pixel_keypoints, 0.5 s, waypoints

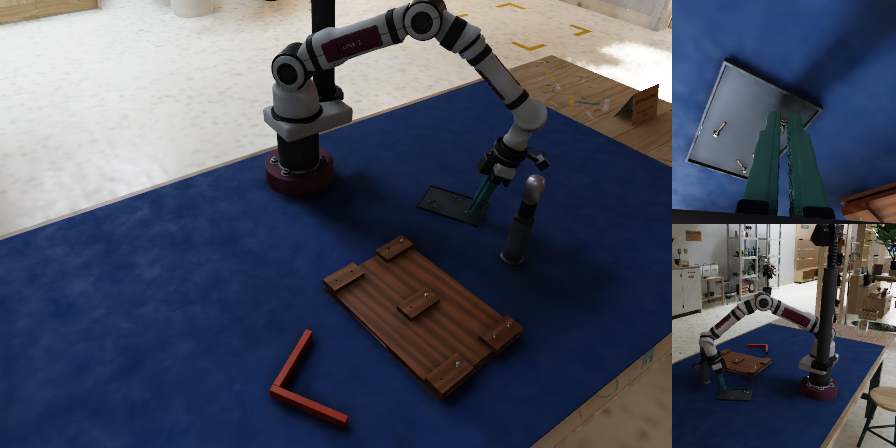R 315 -36 1143, -28 72 63, -6 64 -76, 6. Camera 741, 1 -76 -65

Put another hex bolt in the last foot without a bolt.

R588415380597482386599490389
